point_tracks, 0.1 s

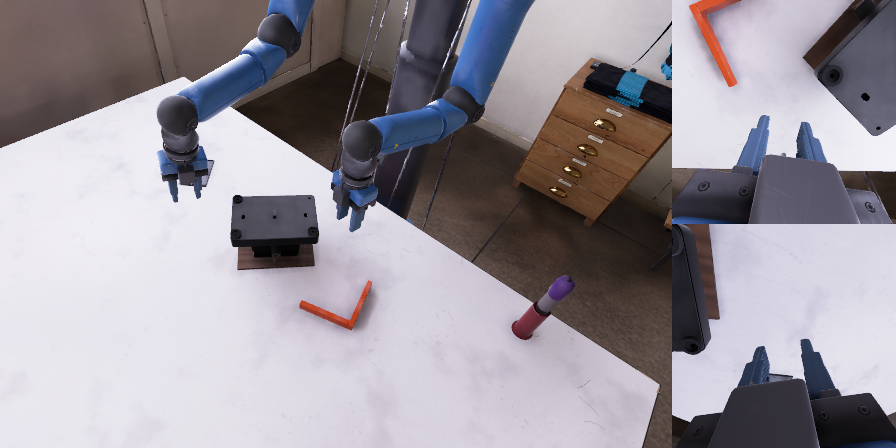R -351 -72 943, -22 60 77, -89 20 -41, 40. L 30 -10 929, -9 66 75, -63 -62 47, 35. Base. Camera 835, 9 -66 -75
0: (181.1, 154.4, 0.851)
1: (198.2, 189.9, 0.955)
2: (171.5, 194.3, 0.930)
10: (354.3, 180.1, 0.839)
11: (340.3, 211.3, 0.942)
12: (355.7, 225.9, 0.916)
base: (0.000, 0.000, 0.000)

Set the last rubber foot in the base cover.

0: (169.2, 145.8, 0.872)
1: (185.3, 179.9, 0.979)
2: (158.9, 183.6, 0.953)
10: (354.2, 179.9, 0.839)
11: (340.2, 211.1, 0.942)
12: (355.6, 225.8, 0.916)
